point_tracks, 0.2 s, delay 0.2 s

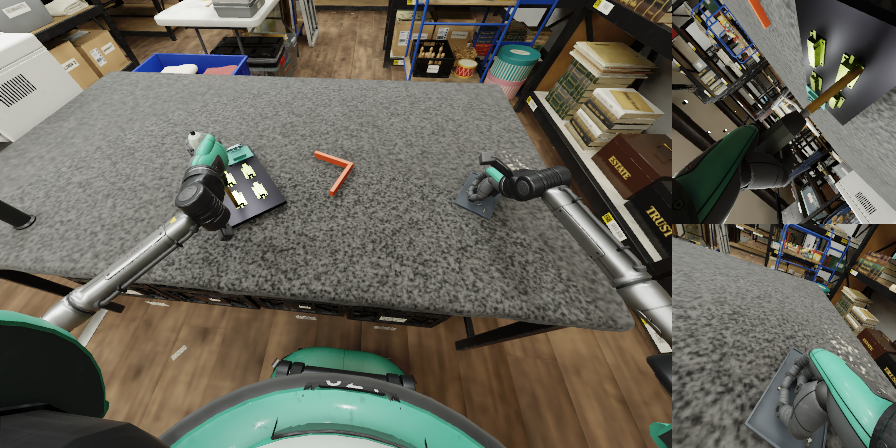R 377 -83 662, -26 41 87, 47 -74 49, 0, tips 18 40 105, 19 53 107, 7 45 65, -10 42 57, -22 41 52. L -324 -155 511, -86 -37 36, -51 65 -56, 0, tips 35 -64 103, 21 -39 66, 5 -38 66, -9 -34 62, -22 -32 59. Base. Camera 508, -2 -55 -83
0: (505.1, 167.9, 0.557)
1: (466.6, 196.4, 0.657)
2: (467.9, 191.6, 0.666)
3: (0.018, 0.040, 0.105)
4: (0.019, 0.053, 0.107)
5: (0.007, 0.045, 0.065)
6: (-0.010, 0.042, 0.057)
7: (-0.022, 0.041, 0.052)
10: (225.6, 168.1, 0.468)
11: (183.9, 154.8, 0.505)
12: (191.8, 150.5, 0.517)
13: (0.035, -0.064, 0.103)
14: (0.021, -0.039, 0.066)
15: (0.005, -0.038, 0.066)
16: (-0.009, -0.034, 0.062)
17: (-0.022, -0.032, 0.059)
base: (0.000, 0.000, 0.000)

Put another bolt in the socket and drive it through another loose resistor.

0: (507.9, 164.7, 0.549)
1: (468.5, 194.0, 0.648)
2: (469.8, 189.2, 0.658)
3: (0.018, 0.041, 0.104)
4: (0.019, 0.052, 0.106)
5: (0.007, 0.044, 0.065)
6: (-0.011, 0.042, 0.057)
7: (-0.021, 0.041, 0.052)
10: (227.0, 170.5, 0.474)
11: (185.2, 156.7, 0.510)
12: (193.0, 152.4, 0.521)
13: (0.034, -0.065, 0.102)
14: (0.022, -0.047, 0.058)
15: (0.005, -0.045, 0.059)
16: (-0.010, -0.041, 0.054)
17: (-0.023, -0.041, 0.047)
